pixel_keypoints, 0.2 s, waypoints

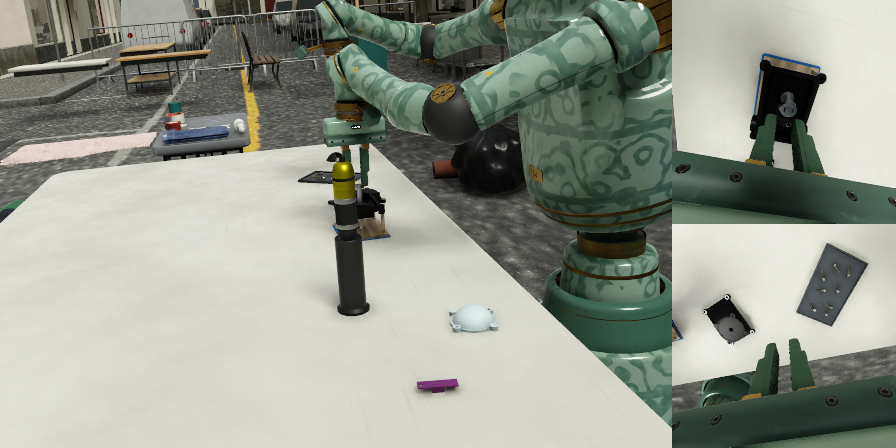R 15 -272 1601, 8 95 30, -15 -29 95, 14. L 40 -84 1318, 6 95 31, -99 11 -13, 19. Base. Camera 428, -8 -95 -31

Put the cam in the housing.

R501247500 L516340500516434501525433499
